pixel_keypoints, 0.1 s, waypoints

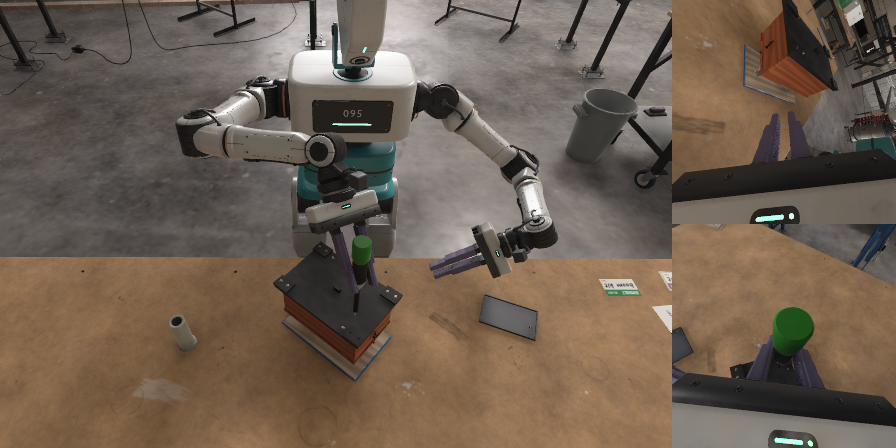R 50 112 798, 26 95 14, -91 29 -30, 30. L 254 116 1062, -87 38 33, -48 -81 -33, 15. Base. Camera 1767, 2 -69 -72

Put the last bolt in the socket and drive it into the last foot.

R505516483526605475516610486 L656548493608573497615583509 B500500500
